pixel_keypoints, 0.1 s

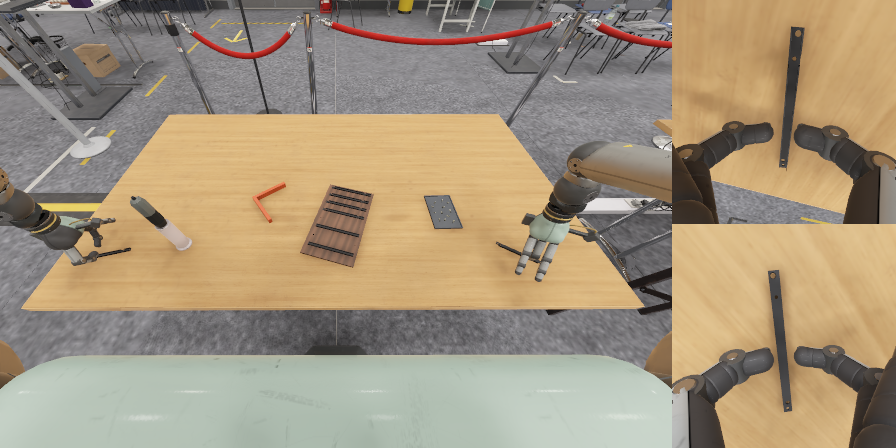R 590 85 689, 12 72 68, -55 62 -56, 16, tips 0 -18 129, 23 101 131, 0 16 131, -23 103 129. L -730 81 695, -1 53 85, 26 82 -51, 16, tips 0 17 129, 23 -102 129, 0 -16 130, -23 -102 129. Base. Head 0 55. Camera 642, 0 -57 -82

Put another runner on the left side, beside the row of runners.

R712498500t500500500i500502498m500499500r500500500 L225509504263545507265533500t500500500i500500500m500500500r500501500 B500500500
